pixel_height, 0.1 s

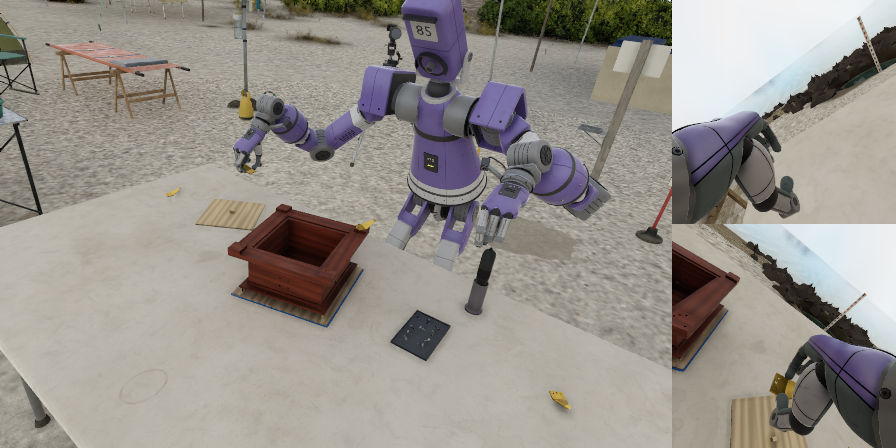R -240 571 1322, -2 100 -1, -62 -2 -78, 13, tips 18 28 106, 17 67 108, 6 45 63, -10 43 56. L 317 442 729, -19 94 -29, 52 35 78, 24, tips 16 -20 107, 16 -74 108, 6 -43 74, -10 -40 66. Base. Camera 763, 4 49 87, 100 -7 0

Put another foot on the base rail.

R248171192500500500487t500507497i501494497m500500500r500500500 L480246322500500500501t500501500i500500500m500500500r500500500 B503532500
